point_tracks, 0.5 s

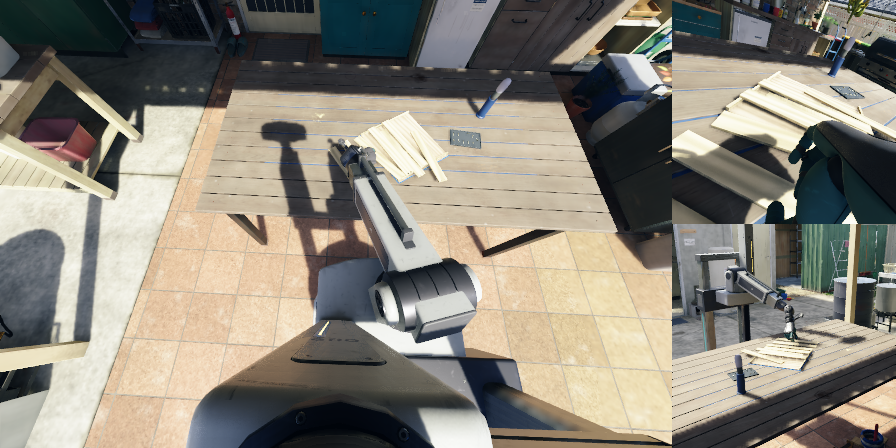R 116 -294 1034, -15 8 99, 86 -48 17, 25, tips 16 17 106, 17 78 105, 7 36 87, -9 31 79, -18 32 70. Base. Camera 884, 0 -36 -93
0: (367.9, 148.8, 0.916)
1: (356.1, 161.4, 1.030)
2: (364.2, 157.2, 1.038)
3: (0.016, 0.017, 0.106)
4: (0.017, 0.078, 0.105)
5: (0.007, 0.036, 0.087)
6: (-0.009, 0.031, 0.079)
7: (-0.018, 0.032, 0.070)
base: (0.000, 0.000, 0.000)

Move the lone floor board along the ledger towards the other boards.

0: (383.5, 143.7, 0.907)
1: (369.5, 156.5, 1.021)
2: (377.9, 152.8, 1.029)
6: (-0.009, 0.031, 0.078)
7: (-0.018, 0.033, 0.071)
